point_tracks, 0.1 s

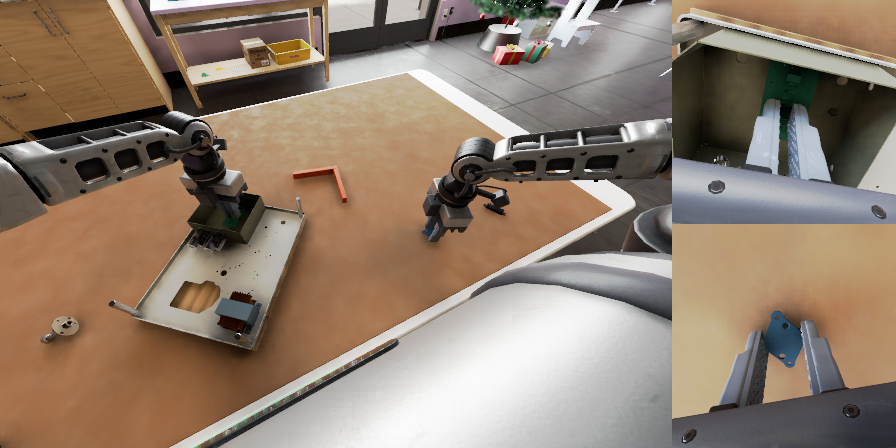R 233 17 563, 0 59 81, 3 81 -59, 28. L -249 -26 557, 0 59 81, 97 18 -13, 9. Base. Head -25 54. Camera 1242, 0 -59 -81
0: (451.6, 195.9, 0.466)
1: (428.8, 221.9, 0.577)
2: (434.3, 238.3, 0.549)
10: (209.2, 173.9, 0.461)
11: (236.4, 213.2, 0.556)
12: (225.4, 211.1, 0.559)
base: (0.000, 0.000, 0.000)
head: (-0.437, 0.944)

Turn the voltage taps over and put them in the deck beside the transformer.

0: (451.6, 195.9, 0.466)
1: (429.2, 222.8, 0.575)
2: (434.0, 237.4, 0.550)
10: (209.5, 175.0, 0.463)
11: (236.2, 213.8, 0.558)
12: (226.0, 211.8, 0.562)
head: (-0.435, 0.944)
